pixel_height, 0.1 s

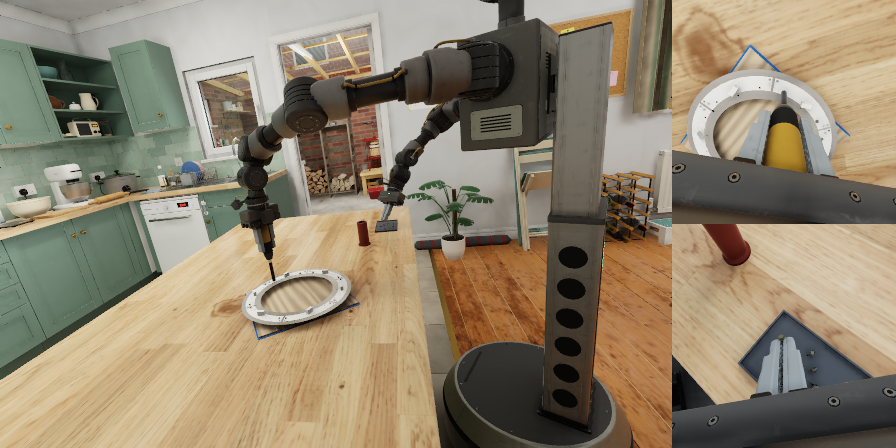R 152 393 1351, -47 79 -40, -64 0 76, 2. L -257 302 923, 0 100 -2, 64 2 77, 30. Base. Camera 440, -4 28 96, 99 15 0

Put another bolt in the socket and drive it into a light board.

R383217047500500500498 L266246134501500499471 B500500500
